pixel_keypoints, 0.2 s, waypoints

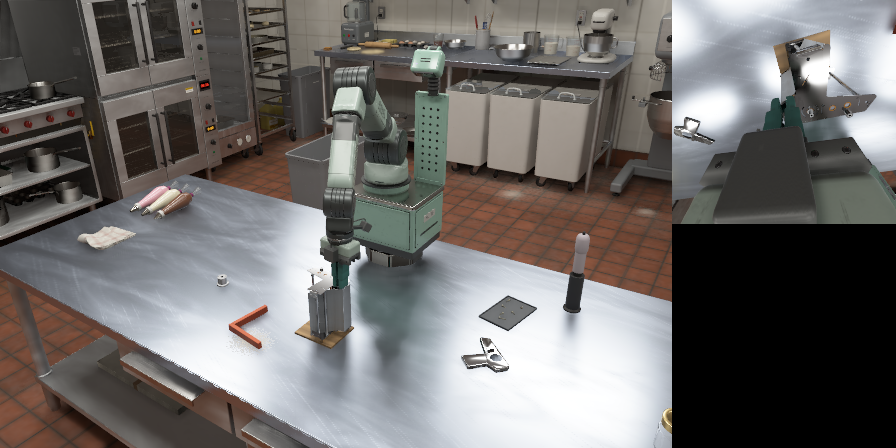R 12 150 1489, 1 90 43, -77 -26 58, 8. Camera 947, -4 -90 -43

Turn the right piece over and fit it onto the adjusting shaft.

R502523501506586502500583499
